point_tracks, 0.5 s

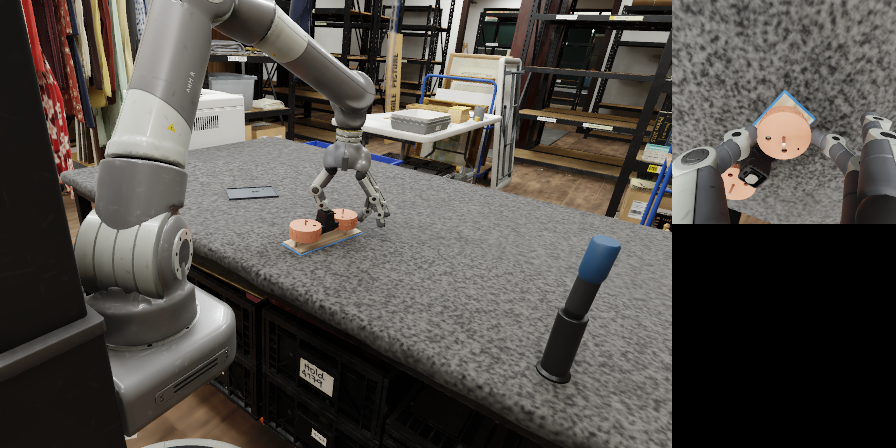R 18 -31 1010, -7 92 38, 99 11 -9, 68, tips 0 -47 176, 30 106 171, 0 45 178, -30 95 176. Base. Camera 427, 7 -92 -40
0: (345.8, 163.3, 0.965)
1: (324.6, 208.7, 1.014)
2: (359.9, 212.4, 1.006)
3: (0.000, -0.047, 0.176)
4: (0.030, 0.106, 0.171)
5: (0.000, 0.045, 0.178)
6: (-0.030, 0.095, 0.176)
base: (0.000, 0.000, 0.000)

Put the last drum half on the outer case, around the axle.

0: (345.9, 163.3, 0.965)
1: (322.9, 208.5, 1.014)
2: (361.6, 212.5, 1.006)
3: (0.000, -0.051, 0.175)
4: (0.030, 0.106, 0.172)
5: (0.000, 0.049, 0.178)
